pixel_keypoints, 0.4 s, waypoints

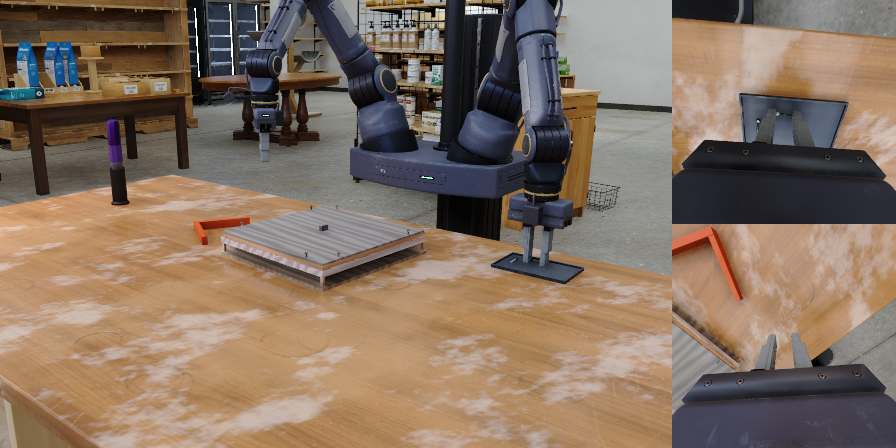R -179 -170 1637, -2 97 25, -18 -25 95, 21. L 393 66 1287, 0 96 27, 76 18 -62, 23. Base. Camera 431, 0 -96 -27

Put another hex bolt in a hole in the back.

R428325500 L703461500712554496684544503 B500500500
